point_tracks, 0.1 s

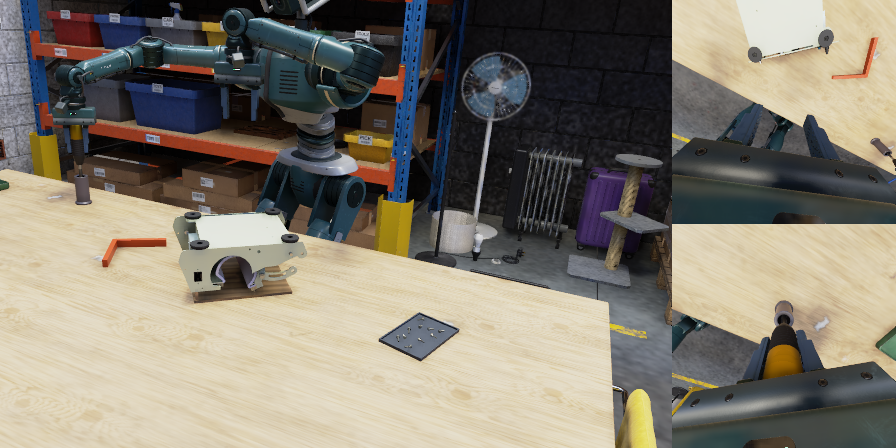R -770 -226 1659, -6 94 35, -96 4 -27, 35. L -231 -264 1339, -5 93 35, -99 -9 8, 58. Base. Camera 579, 6 -94 -35
0: (72.8, 106.7, 1.617)
1: (87.1, 147.2, 1.666)
2: (67.2, 147.3, 1.651)
10: (238.7, 61.7, 1.296)
11: (223.4, 112.2, 1.342)
12: (255.1, 114.5, 1.335)
base: (0.000, 0.000, 0.000)

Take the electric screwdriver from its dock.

0: (70.9, 90.4, 1.600)
1: (79.1, 131.7, 1.645)
2: (71.7, 131.7, 1.639)
10: (238.8, 61.8, 1.297)
11: (223.5, 112.3, 1.342)
12: (255.2, 114.5, 1.336)
